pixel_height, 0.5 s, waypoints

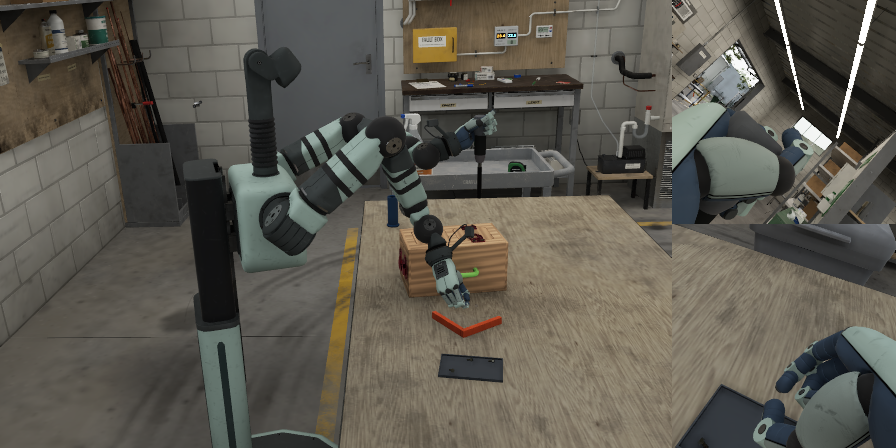R 272 731 1408, 53 84 -6, -26 10 -96, 2, tips 15 29 91, 15 50 92, 5 36 63, -8 34 55. L 392 358 1672, 78 -30 -55, -50 24 -83, 0, tips 33 -54 86, 16 -30 64, 5 -28 61, -8 -26 55. Base. Camera 892, -2 34 94, 100 5 0

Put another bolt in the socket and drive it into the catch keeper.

R450344064505564525500t500500500i500500500m500500499r500499500 L498119536500500500500t495490494i501494478m500490484r501489485 B500500500
